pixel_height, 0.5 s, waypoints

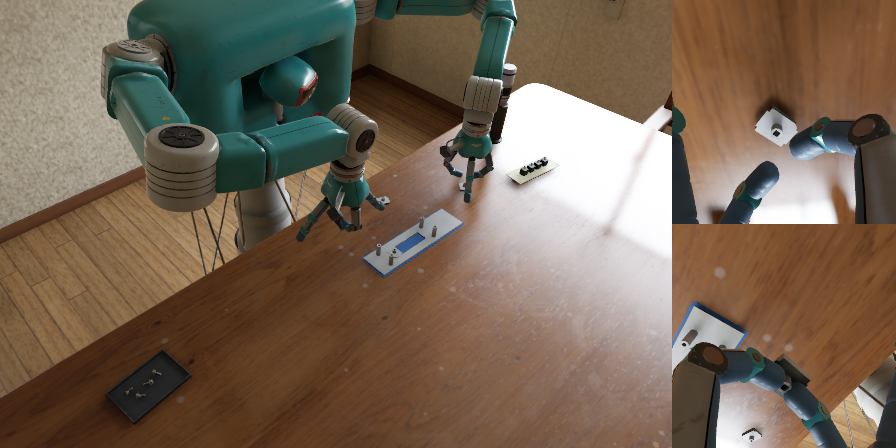R 16 709 778, -5 100 5, -51 -7 86, 5, tips 0 -9 111, 89 0 114, 0 10 111, -88 0 115. L 305 788 1028, 0 100 0, -99 0 15, 15, tips 0 14 111, 92 0 112, 0 -14 111, -96 0 109. Base. Camera 816, 0 67 74, 100 -1 0

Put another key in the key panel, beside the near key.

R390226069504485501497t500501499i500500500m500498498r496500497 L465175029500500500501t500500499i504500496m500500500r500500500 B500500500
